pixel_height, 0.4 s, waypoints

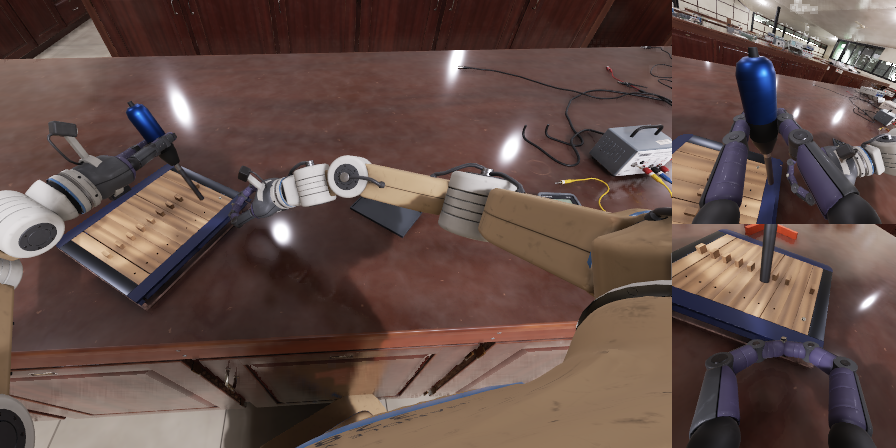R -226 491 458, -81 52 27, 23 -15 96, 0, tips 0 -7 129, 0 5 130. L -298 312 451, 43 9 90, 86 -34 -37, 23, tips 0 -5 151, 0 -44 156. Base. Head -28 50. Camera 543, 0 77 64, 100 0 0

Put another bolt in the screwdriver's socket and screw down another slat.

R218210042491517515500t500501499i500494496 L171145205497508489485t505445451i496571482 B500500501
